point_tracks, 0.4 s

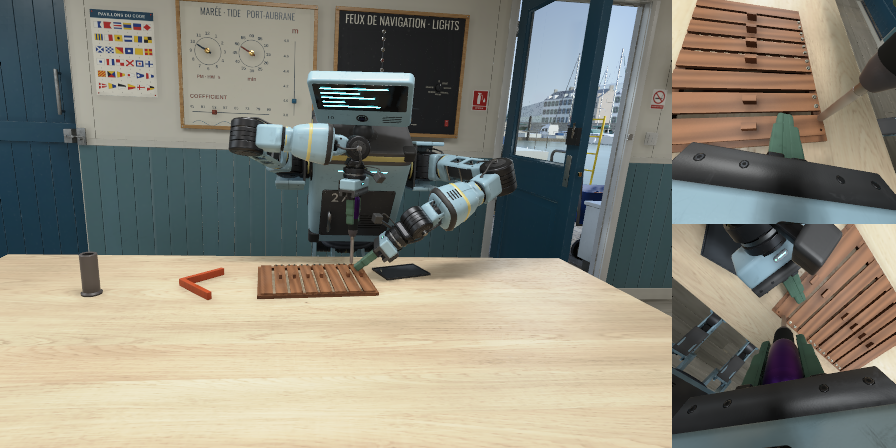R 50 -15 1268, -4 97 24, -41 20 -89, 34. L 66 122 1244, -77 61 20, 8 -23 97, 0. Base. Camera 1194, 4 -97 -23
0: (353.9, 177.5, 1.240)
1: (355.3, 216.1, 1.292)
2: (348.4, 219.6, 1.244)
10: (390.6, 240.2, 1.220)
11: (357.9, 263.8, 1.254)
12: (357.7, 266.0, 1.235)
base: (0.000, 0.000, 0.000)

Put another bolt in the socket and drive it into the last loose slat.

0: (353.8, 179.6, 1.240)
1: (352.9, 219.3, 1.277)
2: (350.4, 220.5, 1.260)
10: (390.5, 240.6, 1.220)
11: (357.9, 264.3, 1.255)
12: (357.7, 266.6, 1.235)
